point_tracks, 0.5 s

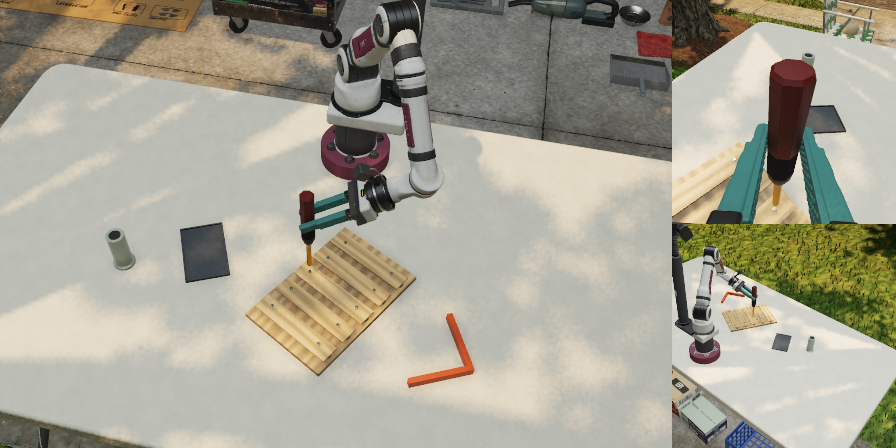R -58 -8 1345, -90 30 30, -5 -78 63, 28. Camera 1241, 1 -63 -77
0: (362.2, 199.5, 1.309)
1: (305.4, 228.5, 1.330)
2: (304.8, 209.5, 1.360)

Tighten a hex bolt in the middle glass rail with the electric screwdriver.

0: (361.7, 206.3, 1.322)
1: (305.3, 229.4, 1.352)
2: (305.1, 221.4, 1.365)
